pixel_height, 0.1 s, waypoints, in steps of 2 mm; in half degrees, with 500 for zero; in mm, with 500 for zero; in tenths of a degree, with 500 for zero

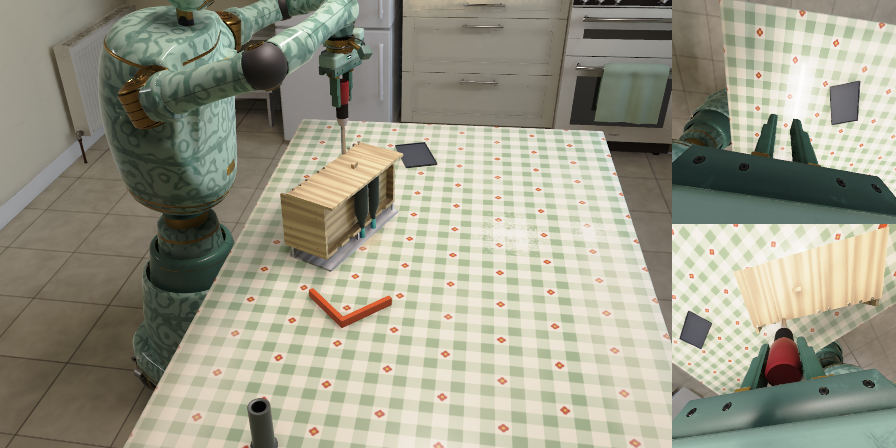R -10 635 1558, 0 100 0, -58 0 -82, 36. L -2 710 1960, 0 100 0, 96 0 -29, 20. Base. Camera 1723, -2 54 84, 100 4 0

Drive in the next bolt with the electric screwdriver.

R341099542500500500490 L344069506500500500500 B500500500
